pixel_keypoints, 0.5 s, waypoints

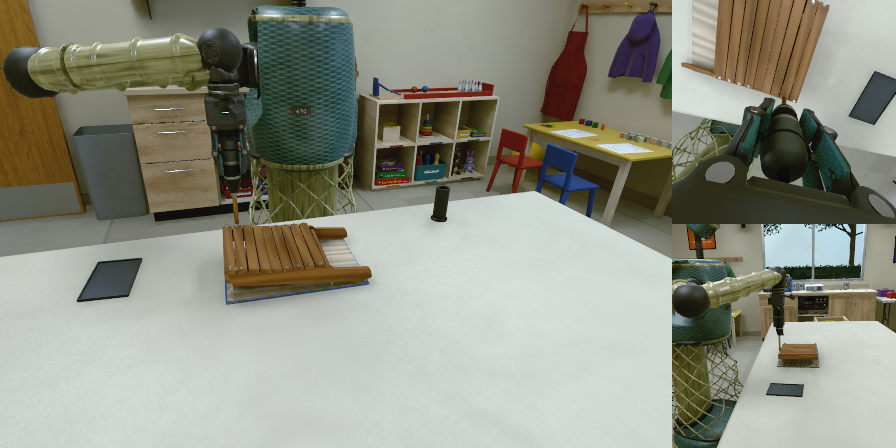R -233 -134 906, -2 90 44, -97 10 -24, 35. Base. Camera 517, 2 -89 -45

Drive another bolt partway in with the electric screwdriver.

R390321485406404484384405487 B500500500
